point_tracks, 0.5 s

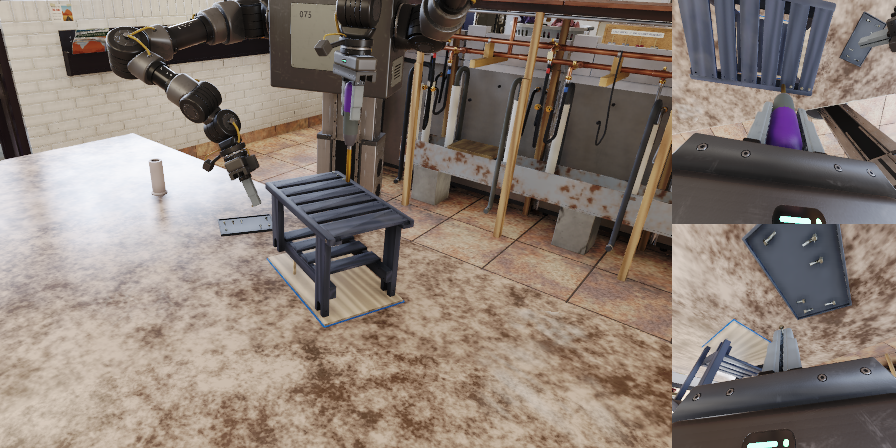R -210 -61 1326, 39 91 18, 3 -20 98, 2. L 31 -241 1090, -7 90 42, -42 -41 81, 33. Base. Camera 624, 3 -90 -44
0: (235.7, 157.4, 1.304)
1: (254.2, 200.6, 1.315)
2: (255.7, 199.3, 1.336)
10: (354.4, 53.0, 1.039)
11: (344.3, 108.5, 1.111)
12: (355.1, 114.1, 1.068)
base: (0.000, 0.000, 0.000)

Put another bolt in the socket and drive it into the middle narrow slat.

0: (235.2, 152.5, 1.318)
1: (263.2, 188.5, 1.311)
2: (260.7, 191.4, 1.328)
10: (354.0, 56.3, 1.041)
11: (347.3, 113.1, 1.100)
12: (351.4, 115.3, 1.084)
